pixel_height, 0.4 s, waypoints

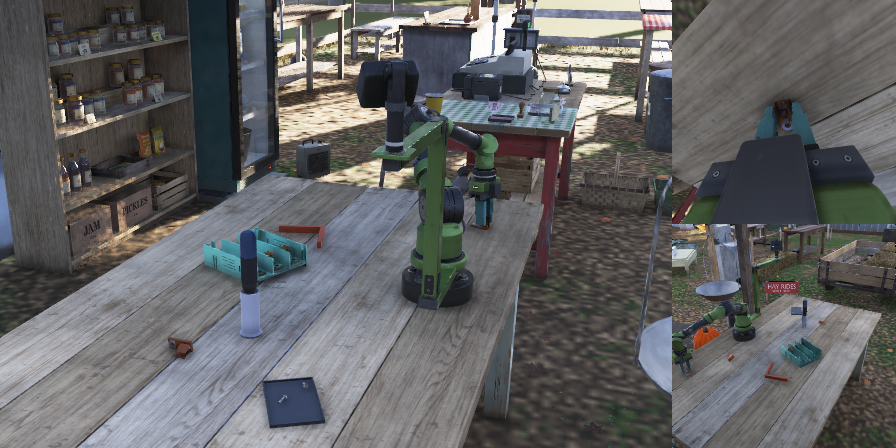R 439 744 2184, 5 100 -5, -67 0 -74, 24. Camera 771, 0 33 94, 100 -1 0

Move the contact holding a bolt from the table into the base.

R485220025505500506500
